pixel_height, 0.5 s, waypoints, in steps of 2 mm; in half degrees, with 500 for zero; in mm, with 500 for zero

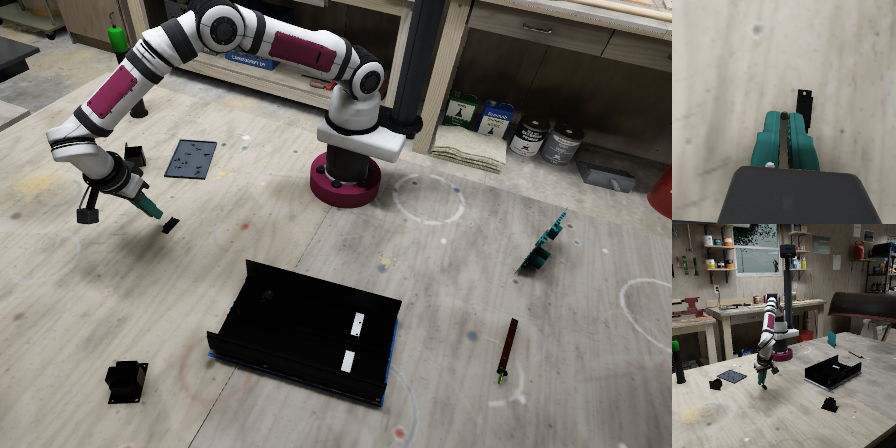R -321 627 609, 18 92 35, 94 -5 -35, 6. Camera 1432, 6 72 69, 100 -8 0

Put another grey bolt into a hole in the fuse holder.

R156222399515500510494
